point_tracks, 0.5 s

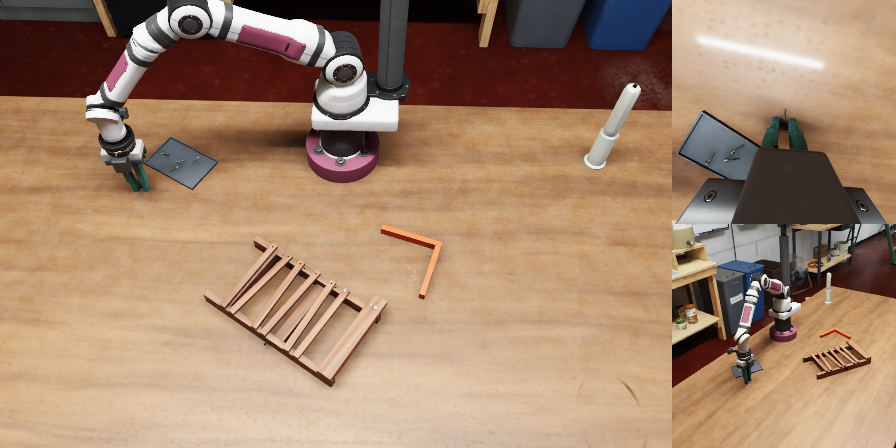R -445 -87 1351, 2 55 84, -100 3 1, 13. Camera 1084, -3 -55 -84
0: (122.6, 150.6, 1.251)
1: (146.9, 184.7, 1.351)
2: (132.4, 185.2, 1.351)

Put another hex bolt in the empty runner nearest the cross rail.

0: (124.7, 141.5, 1.266)
1: (146.7, 184.4, 1.348)
2: (132.1, 184.9, 1.349)
